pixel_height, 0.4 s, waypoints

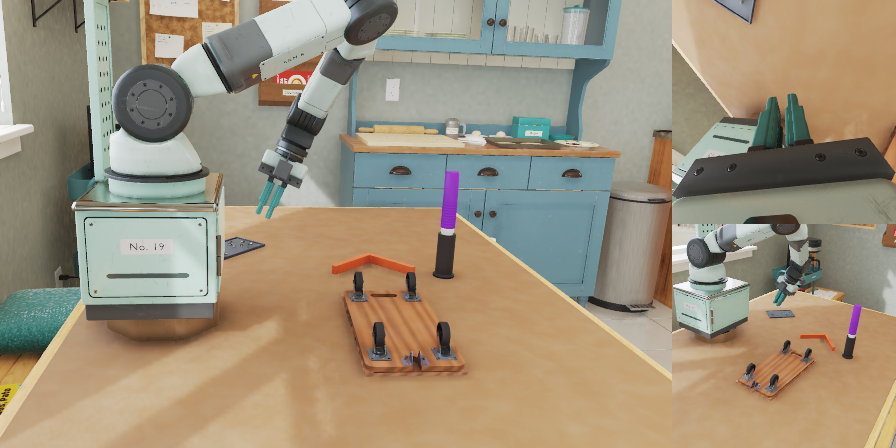R -139 315 1257, -37 91 -18, 92 38 1, 11. Camera 453, 1 26 97, 100 -4 0

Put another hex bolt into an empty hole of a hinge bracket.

R238214109450524496500
